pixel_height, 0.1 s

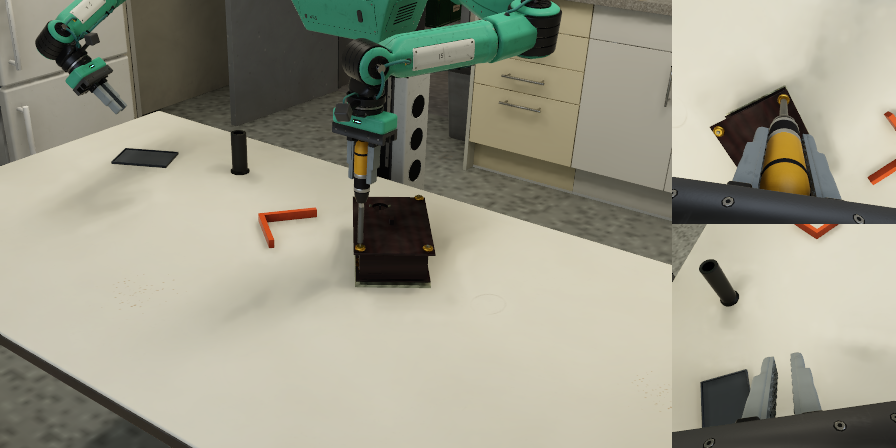R -510 672 1932, 68 70 -20, -29 0 -96, 14. L 53 625 1436, -2 100 -3, -80 0 60, 30. Base. Camera 860, 0 45 89, 100 -1 0

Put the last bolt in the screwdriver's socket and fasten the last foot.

R117106188 L362175230501500500490 B500500500
